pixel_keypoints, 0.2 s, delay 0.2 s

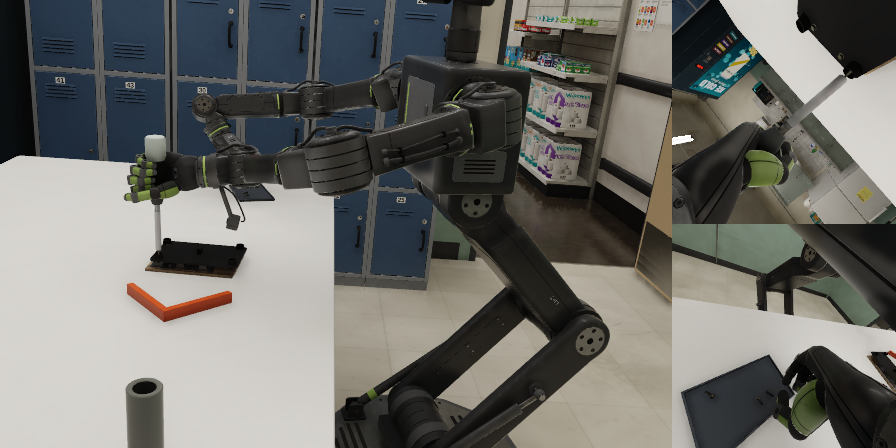R -245 -109 1760, 4 90 44, 79 24 -57, 0, tips 17 36 106, 19 58 108, 6 44 74, -10 40 66, -22 39 59. L -381 -62 1178, -74 22 -64, 67 15 -72, 0, tips 34 -65 102, 20 -38 68, 6 -37 68, -9 -32 64, -22 -30 62. Base. Camera 507, 7 -95 -31

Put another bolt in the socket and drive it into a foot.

R404374500404437501412439499t500501500i500499500m500500499r500500500l500501500 L346429501289448501284446501t499497498i502493487m500494489r499489487l500489486 B500500500
